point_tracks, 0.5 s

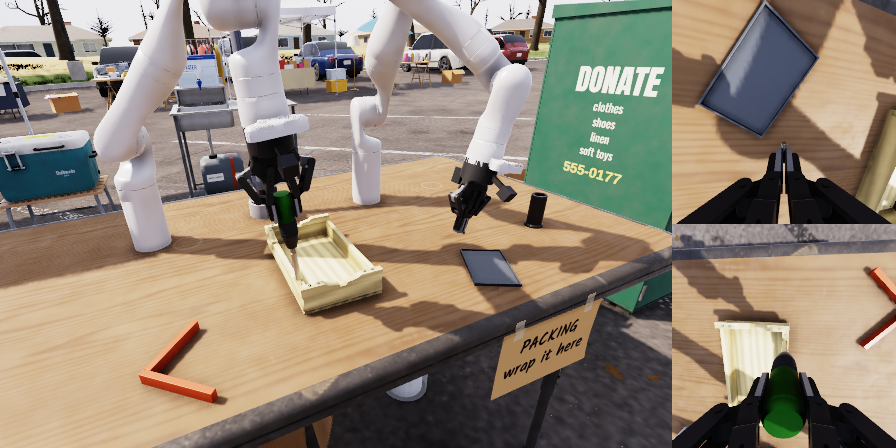R -90 -31 635, 11 86 49, -90 30 -31, 33. L 294 -4 855, -20 92 34, -83 2 -55, 2. Camera 460, -4 -90 -43
0: (268.9, 138.0, 0.575)
1: (297.1, 201.2, 0.643)
2: (268.5, 209.8, 0.626)
10: (477.6, 171.5, 0.814)
11: (457.5, 221.2, 0.849)
12: (463.5, 221.0, 0.861)

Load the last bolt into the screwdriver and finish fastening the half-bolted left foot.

0: (223.7, 155.2, 0.557)
1: (265.5, 212.1, 0.626)
2: (255.1, 218.3, 0.623)
10: (477.6, 165.4, 0.822)
11: (451.1, 212.6, 0.851)
12: (458.0, 214.9, 0.857)
